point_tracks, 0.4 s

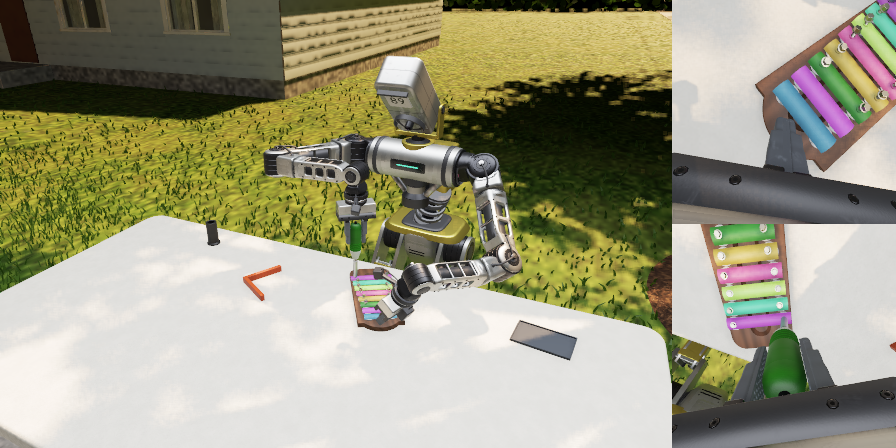R 59 45 1479, 1 90 44, -98 9 -16, 36. L 123 258 1327, -36 60 71, 72 -31 62, 0. Base. Camera 835, -2 -90 -43
0: (354.8, 201.2, 1.426)
1: (363.7, 237.0, 1.483)
2: (345.5, 238.8, 1.474)
10: (400.7, 296.3, 1.241)
11: (383.0, 316.9, 1.333)
12: (378.1, 320.0, 1.320)
base: (0.000, 0.000, 0.000)

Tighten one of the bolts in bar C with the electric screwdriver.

0: (354.6, 203.1, 1.429)
1: (362.0, 238.9, 1.485)
2: (347.1, 240.4, 1.477)
10: (400.4, 297.5, 1.243)
11: (383.0, 318.0, 1.334)
12: (378.1, 321.2, 1.322)
